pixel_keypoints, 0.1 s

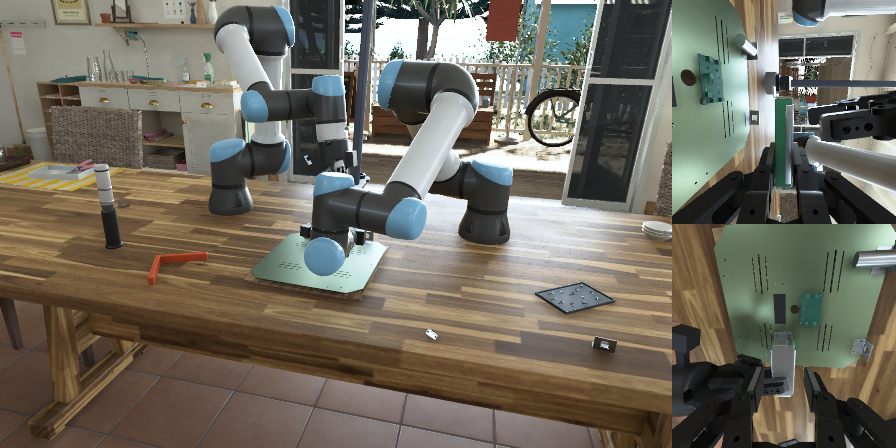R 4 -59 1234, 8 98 20, 33 -21 92, 44. L 34 1 1217, 21 -23 95, 4 -97 -24, 16. Camera 1338, 1 -93 -37

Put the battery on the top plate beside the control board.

R498400503497475502506469502 L503517500513491501512507499
